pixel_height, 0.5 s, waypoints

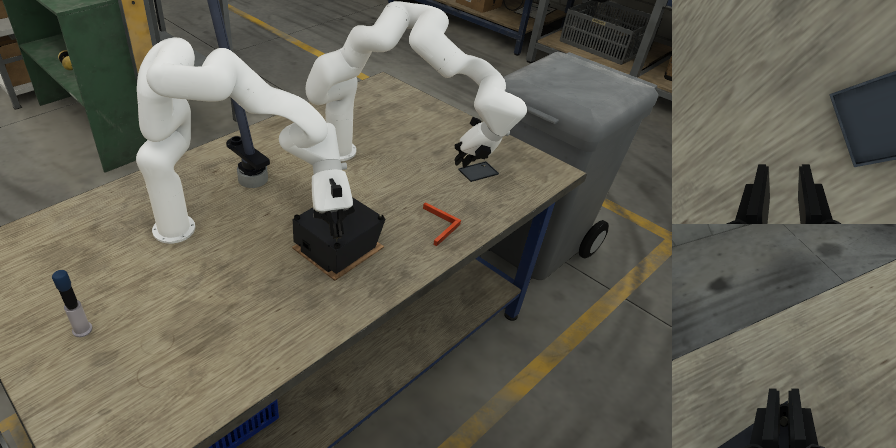R 14 1009 1159, 16 66 -73, -98 1 -20, 6. L 429 1075 1585, -37 88 29, 93 37 9, 21. Camera 1172, 1 65 76, 100 -1 0

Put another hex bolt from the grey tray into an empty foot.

R335228164500500500494 L481154063526435474497
